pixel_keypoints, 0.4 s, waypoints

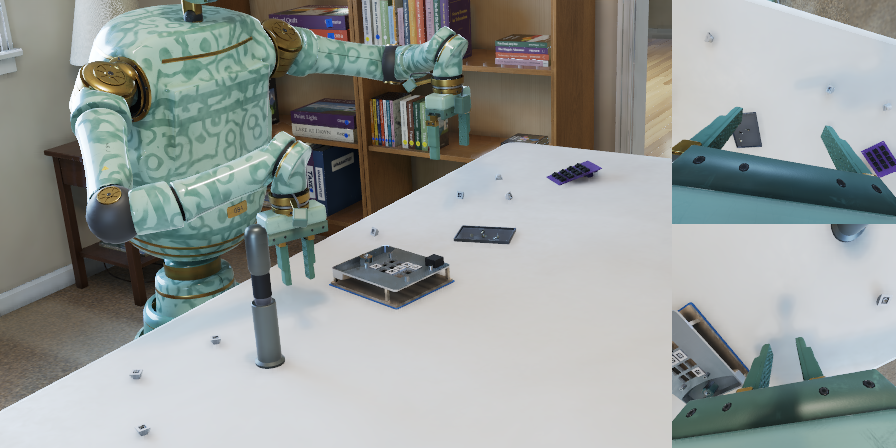R -66 87 1669, 9 94 34, -89 23 -40, 33. L 244 -166 2062, 7 94 34, 61 -31 73, 110. Base. Camera 1476, -8 -94 -34

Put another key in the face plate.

R401508466425602465394611470 L610301500627372500596395500 B500500500
